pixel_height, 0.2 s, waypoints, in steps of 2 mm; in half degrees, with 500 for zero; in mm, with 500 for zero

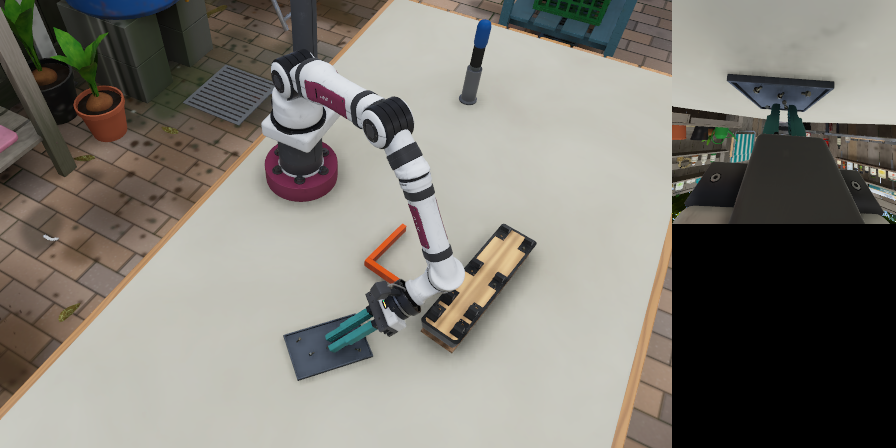R 2 981 515, -79 57 -23, 28 0 -96, 11. Camera 1764, 0 78 63, 100 -1 0

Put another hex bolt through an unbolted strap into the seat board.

R334341389500500500500
